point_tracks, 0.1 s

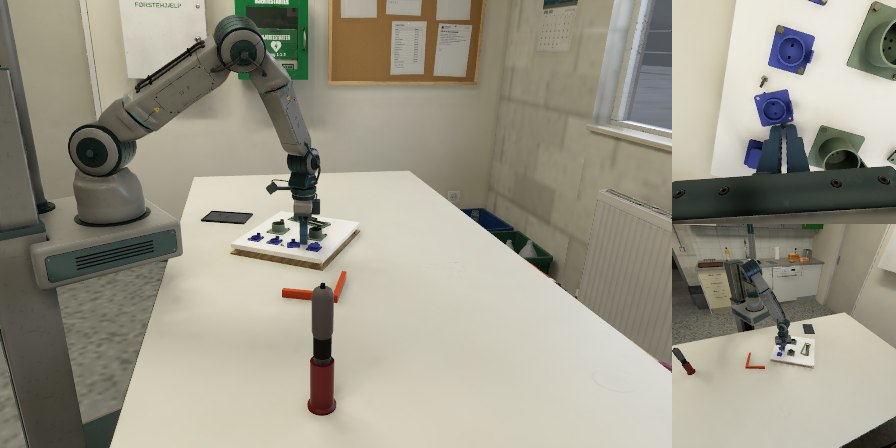R -90 42 1398, -2 94 35, -1 -35 94, 5. Base. Camera 569, 2 -94 -34
0: (302.5, 196.8, 1.357)
1: (302.4, 239.8, 1.386)
2: (302.9, 236.4, 1.410)
base: (0.000, 0.000, 0.000)

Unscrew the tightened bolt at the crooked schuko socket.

0: (302.2, 196.5, 1.359)
1: (303.9, 239.4, 1.390)
2: (300.6, 236.1, 1.412)
